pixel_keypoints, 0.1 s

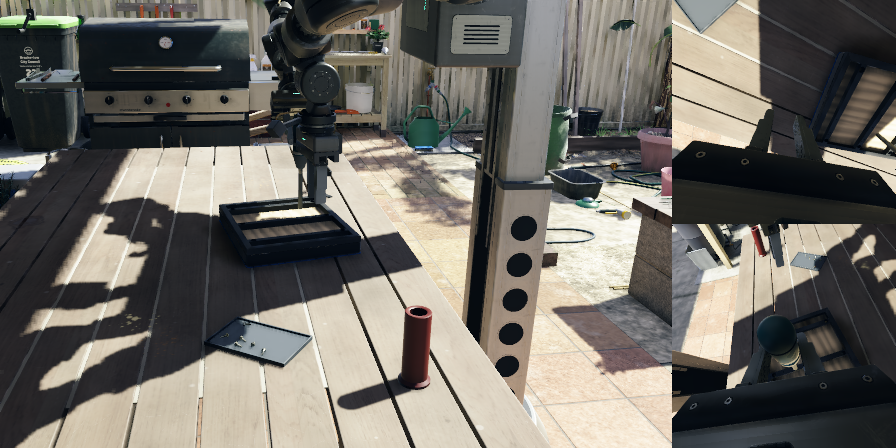R -78 -192 1442, 15 87 -48, -98 5 -21, 36. L -36 -56 1214, -1 94 34, -35 -33 88, 28. Base. Camera 543, 2 -94 -34

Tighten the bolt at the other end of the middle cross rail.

R471310510489370510480371514 L480360500 B500500500
